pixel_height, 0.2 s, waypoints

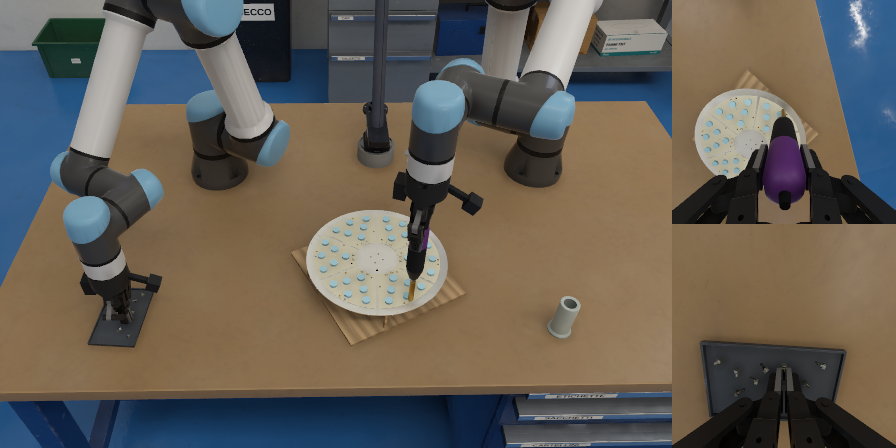R -433 1006 749, 0 100 0, 1 0 -100, 2. L 156 780 765, 0 100 0, -33 0 -94, 35. Camera 1034, 0 70 71, 100 0 0

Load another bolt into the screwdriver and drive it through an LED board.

R123310037500500500498 L418228266500500500490
